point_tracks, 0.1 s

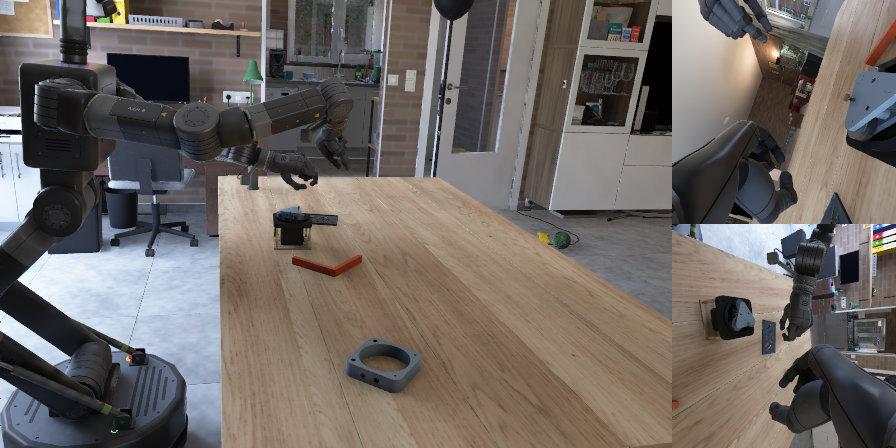R 15 -151 1401, 47 70 53, -61 -18 77, 11, tips 15 29 125, 15 66 125, 6 43 74, -10 40 66, -22 39 60. L -76 -110 1625, 56 59 58, -81 27 51, 4, tips 18 -33 107, 18 -61 108, 6 -43 74, -10 -40 66, -21 -39 60. Base. Camera 536, 5 -95 -31
0: (318.2, 126.5, 1.337)
1: (344.7, 164.6, 1.389)
2: (337.3, 163.4, 1.413)
3: (0.015, 0.029, 0.125)
4: (0.015, 0.066, 0.125)
5: (0.006, 0.043, 0.074)
6: (-0.010, 0.040, 0.066)
7: (-0.022, 0.039, 0.060)
10: (284.5, 159.5, 1.555)
11: (306.2, 187.2, 1.631)
12: (312.7, 184.7, 1.619)
13: (0.018, -0.033, 0.107)
14: (0.018, -0.061, 0.108)
15: (0.006, -0.043, 0.074)
16: (-0.010, -0.040, 0.066)
17: (-0.021, -0.039, 0.060)
base: (0.000, 0.000, 0.000)

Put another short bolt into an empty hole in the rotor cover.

0: (318.2, 126.5, 1.337)
1: (344.7, 164.6, 1.389)
2: (337.2, 163.4, 1.413)
5: (0.006, 0.043, 0.075)
7: (-0.021, 0.039, 0.059)
10: (290.4, 158.7, 1.573)
11: (307.7, 189.0, 1.648)
12: (314.7, 186.4, 1.639)
15: (0.006, -0.044, 0.074)
17: (-0.021, -0.039, 0.059)
